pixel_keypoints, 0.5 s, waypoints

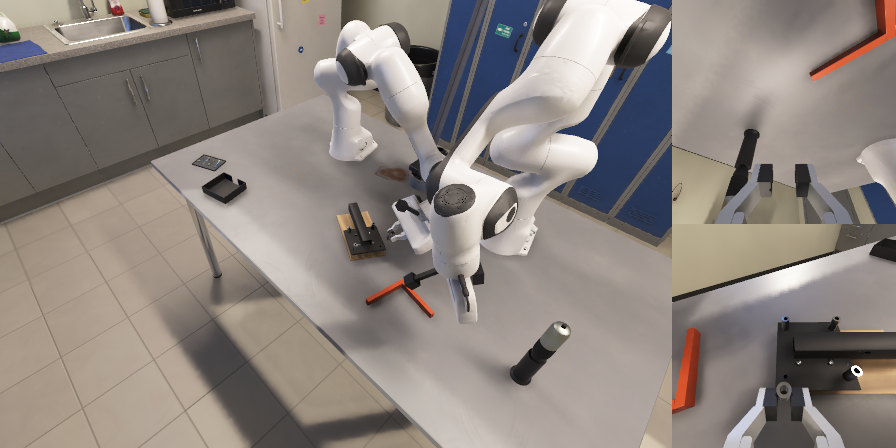R 173 32 1069, -85 48 20, -21 -68 70, 11. L 269 154 787, 25 70 67, 2 -69 72, 19. Camera 841, 2 -72 -69

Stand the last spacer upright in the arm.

R582495511548526514546519507 L618550500617591500621612500
